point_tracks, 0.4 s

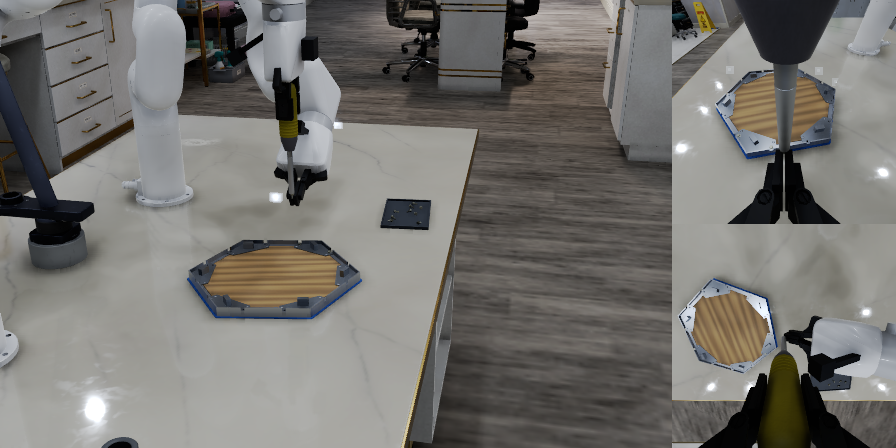R -87 -217 1396, 2 92 39, 23 -39 89, 34. L -77 -62 1491, -19 81 -56, -97 -7 22, 2. Camera 620, -2 -92 -39
0: (284.1, 35.1, 1.349)
1: (282.6, 106.5, 1.372)
2: (291.1, 99.1, 1.421)
10: (308.1, 143.8, 1.558)
11: (289.6, 190.3, 1.494)
12: (300.6, 191.0, 1.489)

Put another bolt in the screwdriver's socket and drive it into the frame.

0: (283.4, 22.1, 1.342)
1: (284.7, 91.8, 1.380)
2: (288.0, 89.2, 1.398)
10: (308.2, 143.3, 1.558)
11: (290.2, 189.7, 1.493)
12: (300.1, 190.4, 1.489)
